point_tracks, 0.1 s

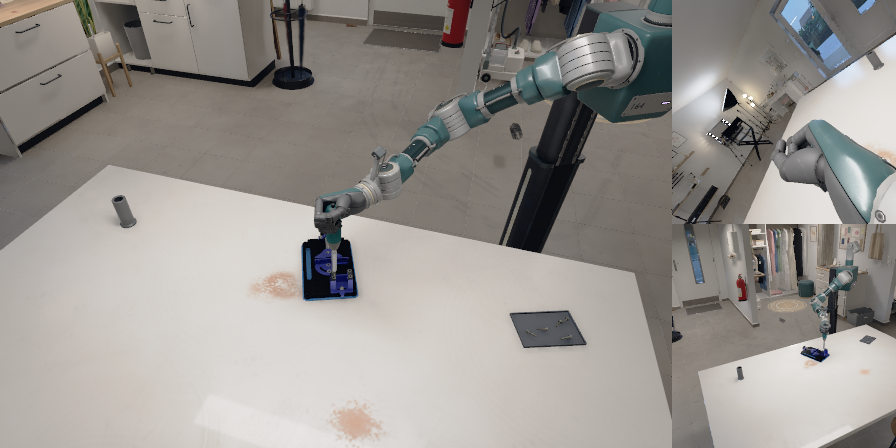R -24 15 903, -21 72 -66, -98 -13 16, 0, tips 35 65 102, 20 40 65, 6 37 68, -9 30 66, -21 29 65. Base. Camera 886, 0 -75 -66
0: (335.5, 191.3, 0.983)
1: (328.3, 230.9, 0.902)
2: (318.9, 229.6, 0.905)
3: (0.035, 0.065, 0.102)
4: (0.020, 0.040, 0.065)
5: (0.006, 0.037, 0.068)
6: (-0.009, 0.030, 0.066)
7: (-0.021, 0.029, 0.065)
base: (0.000, 0.000, 0.000)

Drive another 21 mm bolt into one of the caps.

0: (334.9, 190.5, 0.980)
1: (327.6, 230.2, 0.899)
2: (318.2, 228.9, 0.902)
3: (0.034, 0.065, 0.102)
4: (0.020, 0.046, 0.057)
5: (0.005, 0.042, 0.055)
6: (-0.010, 0.041, 0.052)
7: (-0.023, 0.041, 0.048)
